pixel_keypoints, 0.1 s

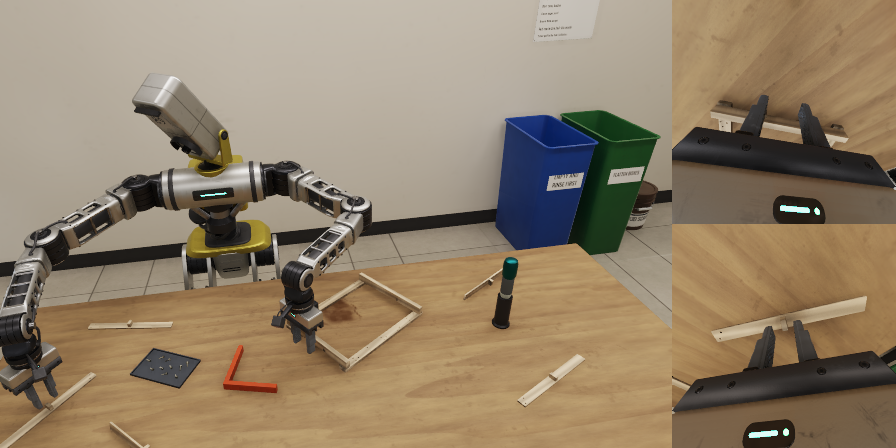R -677 404 1130, 3 87 49, -48 45 -76, 27. L -81 302 1234, 4 87 50, -69 -34 64, 43. Base. Camera 931, -4 -87 -50

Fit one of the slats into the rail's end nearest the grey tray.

R194703502 B500500500
